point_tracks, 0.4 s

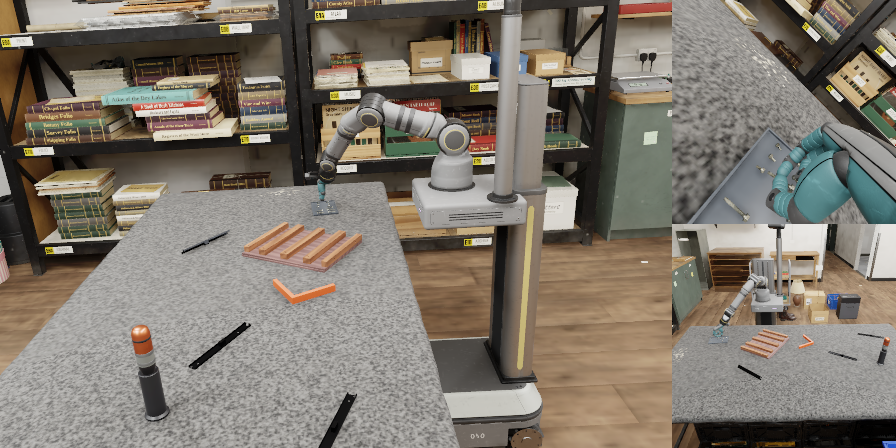R -56 -90 2196, -4 94 35, -11 -35 93, 0, tips 15 33 90, 16 44 92, 5 37 58. Base. Camera 743, -6 -93 -36
0: (321.5, 169.7, 2.154)
1: (320.6, 200.6, 2.187)
2: (320.2, 199.0, 2.205)
3: (0.015, 0.033, 0.090)
4: (0.016, 0.044, 0.092)
5: (0.005, 0.037, 0.058)
base: (0.000, 0.000, 0.000)

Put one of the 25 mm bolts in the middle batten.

0: (322.4, 174.5, 2.159)
1: (321.4, 205.2, 2.191)
2: (321.0, 203.6, 2.210)
3: (0.014, 0.034, 0.090)
4: (0.016, 0.042, 0.091)
